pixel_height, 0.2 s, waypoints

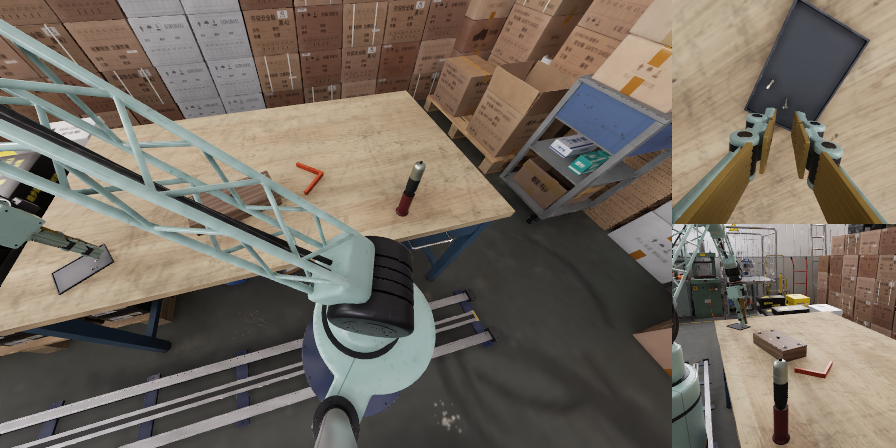R -770 619 332, 7 99 15, -91 0 41, 22. Base. Camera 668, 0 82 57, 100 0 0

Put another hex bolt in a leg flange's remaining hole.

R089249046500500500489 B500500500
